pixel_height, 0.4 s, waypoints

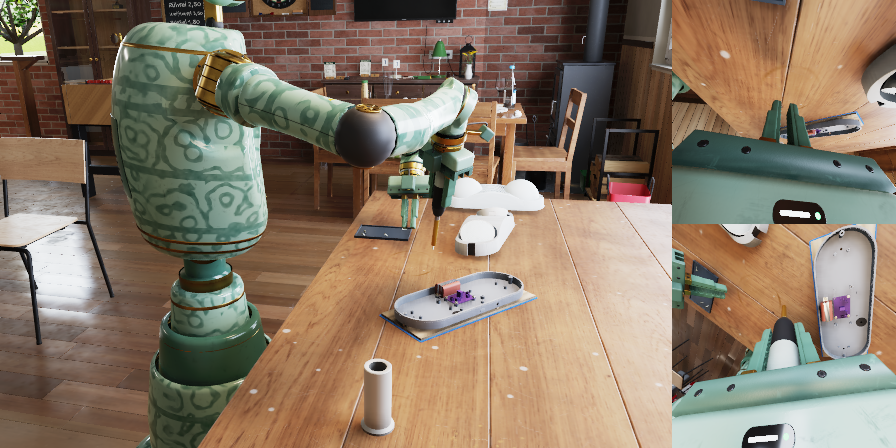R 209 333 1145, -2 95 31, 52 27 -81, 30. L 173 466 1362, -11 83 -55, 94 -9 -32, 10. Base. Camera 542, -1 32 95, 100 2 0

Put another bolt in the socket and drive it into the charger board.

R460201210475480495470 L405220073513530488500 B500500500
